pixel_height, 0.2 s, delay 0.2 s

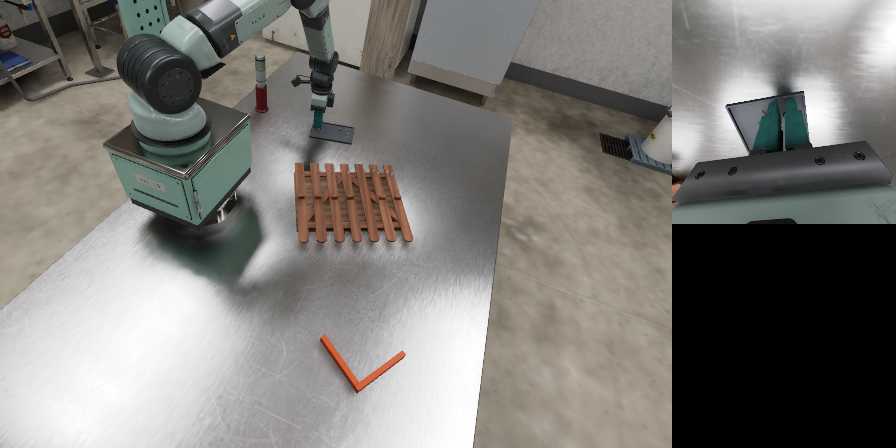R 28 756 1118, 0 100 0, 12 0 99, 10. Camera 773, 9 75 65, 99 -12 0

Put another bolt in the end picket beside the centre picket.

R317123015
